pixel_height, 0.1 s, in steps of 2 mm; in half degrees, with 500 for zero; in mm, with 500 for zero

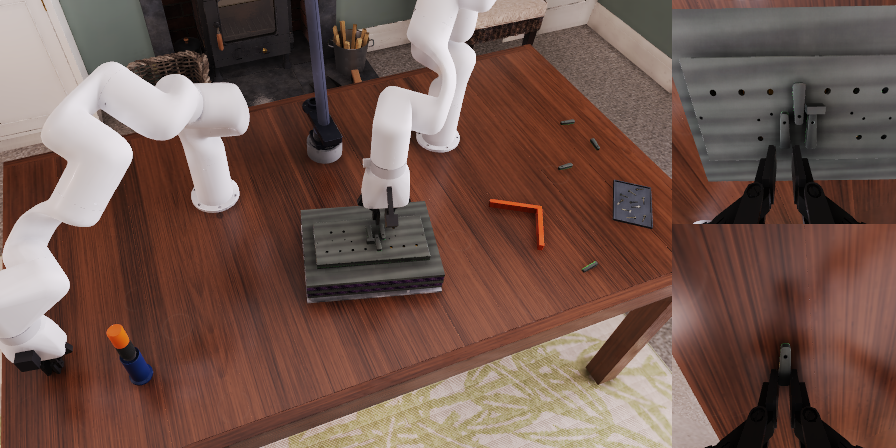R -582 1074 513, 0 100 0, 98 0 21, 11. L 112 972 836, 0 100 0, -100 0 -9, 16. Camera 1861, 0 77 64, 100 -1 0

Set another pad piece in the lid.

R051355401500495500489 L389209451500493500510
